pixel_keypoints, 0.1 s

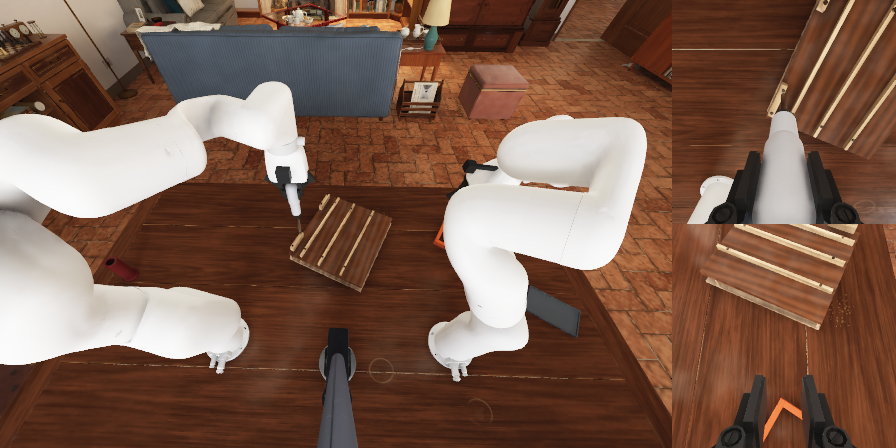R 364 -77 733, -64 44 63, 2 -81 58, 26. L -124 -94 696, 0 59 81, 100 2 -1, 34. Camera 799, 0 -59 -81

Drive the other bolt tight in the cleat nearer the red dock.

R663427500 L448399507459450507452450506
